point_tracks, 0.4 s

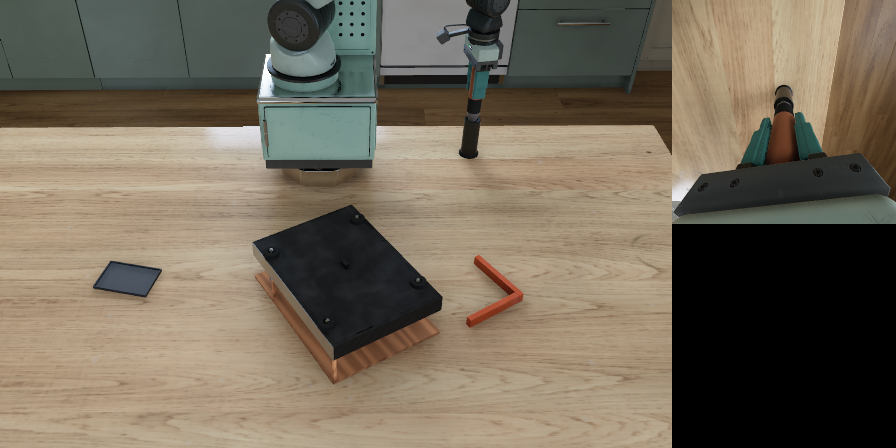R 324 -312 1696, 1 77 64, -17 -63 76, 32. Camera 1033, -1 -77 -64
0: (481.3, 40.0, 1.619)
1: (478.5, 93.6, 1.676)
2: (471.6, 82.6, 1.716)

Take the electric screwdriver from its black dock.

0: (484.4, 16.5, 1.583)
1: (479.4, 68.8, 1.652)
2: (476.6, 64.6, 1.667)
